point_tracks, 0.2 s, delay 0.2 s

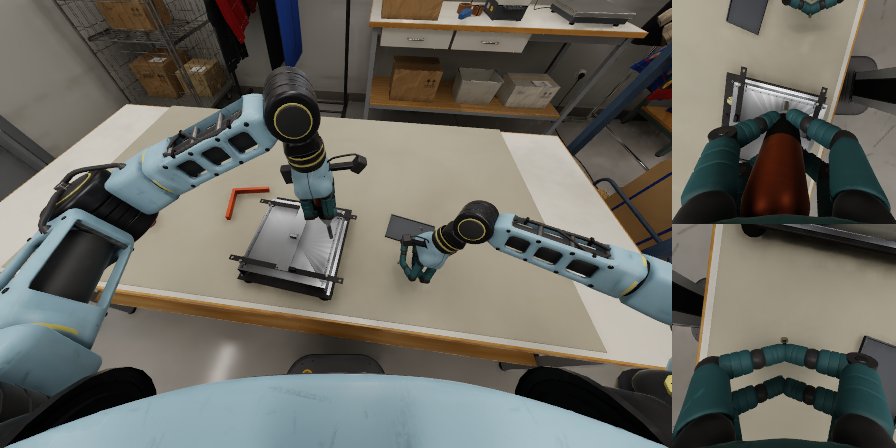R 183 112 596, -38 53 76, 0 -82 57, 0, tips 19 -4 109, 19 5 108, -19 6 106, -19 -5 110. L -26 -31 464, 13 52 84, 1 85 -53, 5, tips 22 9 128, 19 -11 129, -19 -2 129, -19 8 130. Base. Head 0 55. Camera 625, 0 -57 -82
0: (436.7, 244.7, 0.505)
1: (404.6, 268.7, 0.590)
2: (403.3, 261.8, 0.602)
3: (0.019, -0.004, 0.109)
4: (0.019, 0.005, 0.108)
5: (-0.019, 0.006, 0.106)
6: (-0.019, -0.005, 0.110)
10: (308.9, 165.3, 0.363)
11: (322.2, 212.9, 0.458)
12: (322.4, 203.3, 0.471)
13: (0.022, 0.009, 0.128)
14: (0.019, -0.011, 0.129)
15: (-0.019, -0.002, 0.129)
16: (-0.019, 0.008, 0.130)
base: (0.000, 0.000, 0.000)
head: (-0.001, 0.961)

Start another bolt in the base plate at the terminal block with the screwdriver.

0: (438.1, 247.7, 0.518)
1: (397.7, 268.4, 0.591)
2: (396.5, 261.4, 0.602)
3: (0.019, -0.002, 0.107)
4: (0.019, 0.002, 0.105)
5: (-0.019, 0.004, 0.106)
6: (-0.019, -0.001, 0.107)
10: (324.5, 180.1, 0.357)
11: (344.8, 223.0, 0.449)
12: (344.4, 214.7, 0.460)
13: (0.019, -0.005, 0.120)
14: (0.019, 0.016, 0.112)
15: (-0.019, 0.024, 0.109)
16: (-0.019, -0.024, 0.109)
